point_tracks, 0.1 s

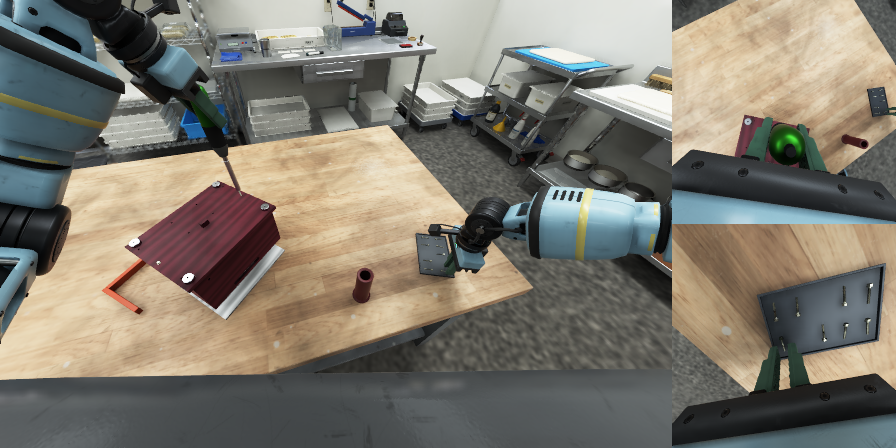R 321 123 631, 0 65 76, 13 -76 64, 13. L -238 -203 427, 21 29 93, 87 37 -31, 32. Base. Camera 1350, 0 -64 -77
0: (468.1, 241.8, 0.539)
1: (450.0, 271.8, 0.620)
2: (447.8, 261.6, 0.641)
10: (147.9, 53.6, 0.315)
11: (219.8, 119.7, 0.419)
12: (200.5, 113.4, 0.435)
base: (0.000, 0.000, 0.000)

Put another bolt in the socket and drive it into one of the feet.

0: (468.2, 241.8, 0.539)
1: (450.0, 271.8, 0.620)
2: (447.8, 261.6, 0.641)
10: (150.1, 53.0, 0.316)
11: (215.1, 117.2, 0.425)
12: (207.7, 114.9, 0.431)
